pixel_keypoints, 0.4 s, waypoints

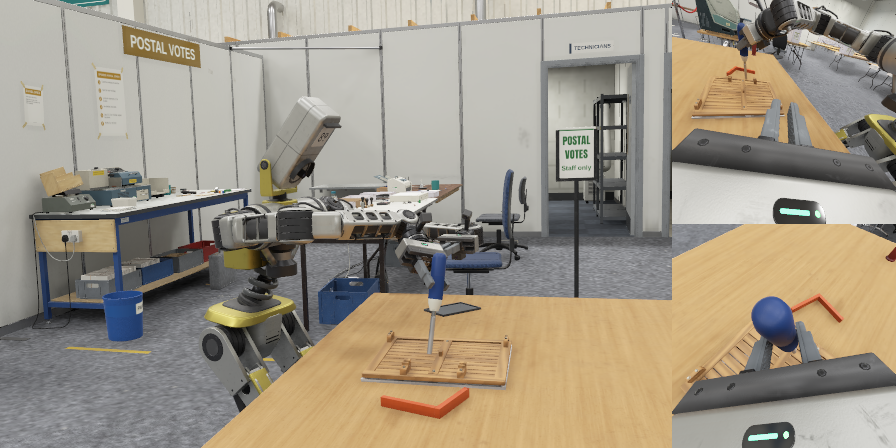R 230 135 1605, 29 64 -71, -86 -16 -49, 33. L 308 79 2015, -56 21 -80, -82 -3 57, 12. Base. Camera 529, -4 -99 -12

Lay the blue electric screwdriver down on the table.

R583509521600578545586578547 L623525500 B500500500
